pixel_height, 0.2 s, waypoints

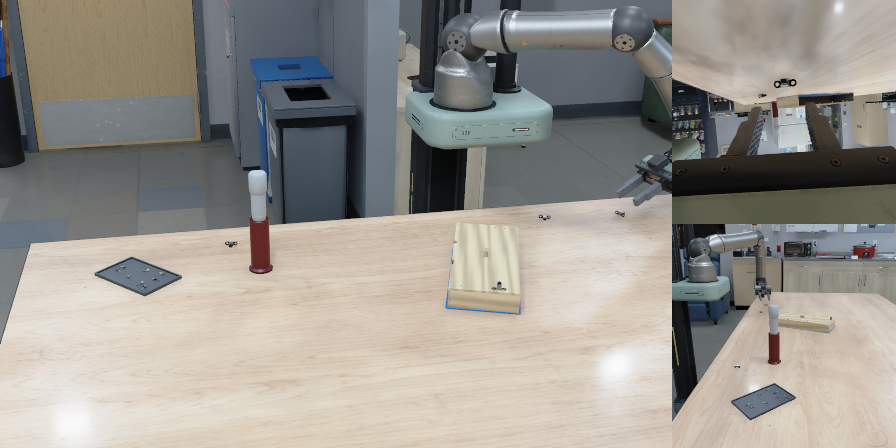R 678 729 1869, -82 42 -39, 43 0 -90, 44. Base. Camera 771, 0 39 92, 100 0 0

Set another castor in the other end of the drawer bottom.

R629195043 B501500500
